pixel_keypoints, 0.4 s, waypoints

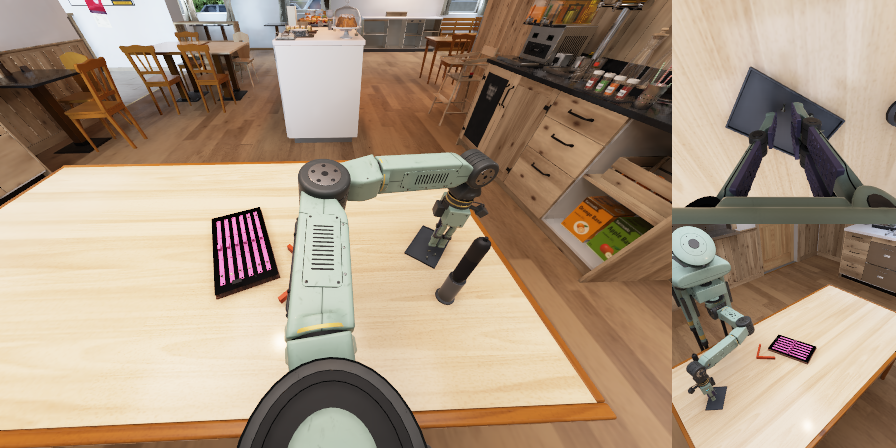R 311 45 691, -4 70 71, -14 70 -70, 18. Base. Head -2 45. Camera 558, 0 -71 -71

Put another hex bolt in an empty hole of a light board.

R613477508599514505597526509
